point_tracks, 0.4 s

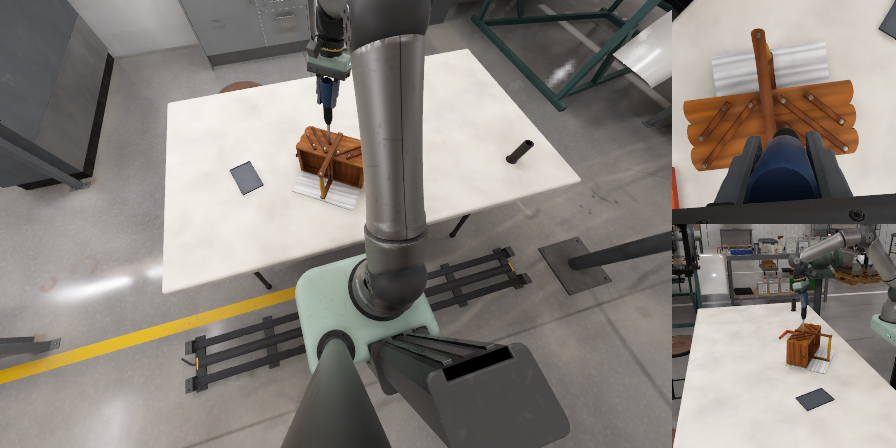R -28 -371 677, -10 61 78, -92 -35 16, 34. Base. Camera 800, 0 -40 -91
0: (329.0, 52.2, 0.583)
1: (334.1, 102.7, 0.673)
2: (317.6, 97.9, 0.681)
base: (0.000, 0.000, 0.000)

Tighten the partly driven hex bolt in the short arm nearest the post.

0: (329.3, 45.3, 0.567)
1: (332.4, 97.5, 0.658)
2: (318.9, 93.3, 0.665)
